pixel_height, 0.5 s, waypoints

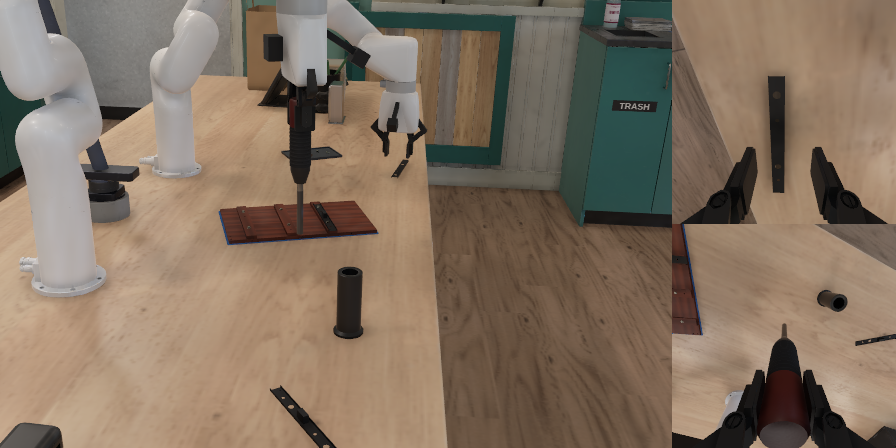R -49 265 1142, 0 100 0, 31 0 -95, 34. L 172 525 1876, 0 100 -1, -97 1 26, 50. Camera 593, 1 37 93, 100 -2 0

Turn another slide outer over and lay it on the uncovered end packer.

R327107348500555500466 L397147069
